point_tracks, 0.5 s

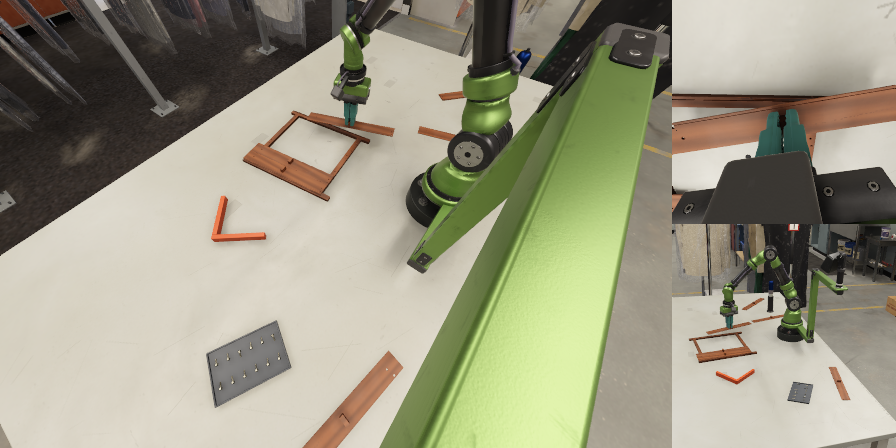R 45 -330 710, 1 48 88, 95 26 -15, 7. Camera 528, 0 -48 -88
0: (351.5, 79.3, 0.604)
1: (345.3, 118.0, 0.712)
2: (353.4, 119.6, 0.708)

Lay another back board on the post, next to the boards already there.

0: (311.5, 94.0, 0.577)
1: (312.4, 132.0, 0.684)
2: (318.2, 133.9, 0.680)
